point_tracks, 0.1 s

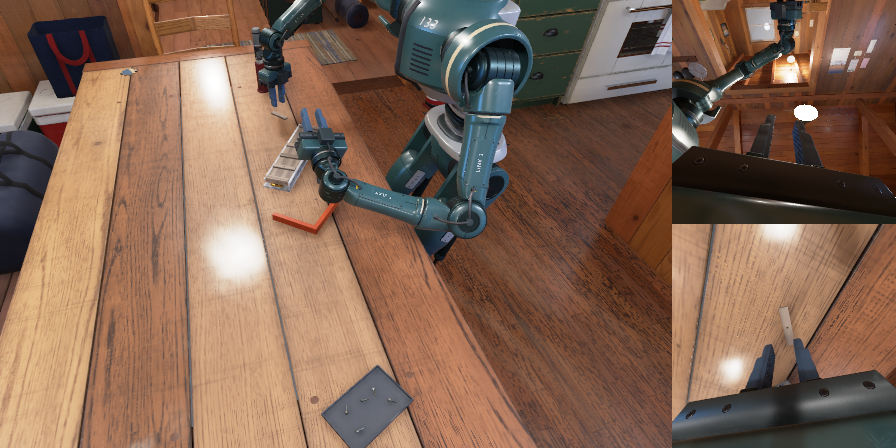R -200 -424 1529, 1 72 69, 61 -55 57, 27. L -60 -266 1077, -26 -87 42, -90 7 -42, 26. Base. Camera 822, 0 -72 -69
0: (273.4, 66.3, 1.447)
1: (272.3, 102.7, 1.516)
2: (281.7, 97.3, 1.543)
10: (322.7, 153.4, 1.027)
11: (301.5, 113.2, 1.067)
12: (319.2, 113.9, 1.087)
base: (0.000, 0.000, 0.000)

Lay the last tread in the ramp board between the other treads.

0: (273.8, 73.4, 1.475)
1: (272.6, 108.8, 1.545)
2: (282.0, 103.4, 1.572)
10: (322.7, 153.5, 1.027)
11: (301.4, 113.3, 1.068)
12: (319.2, 114.0, 1.087)
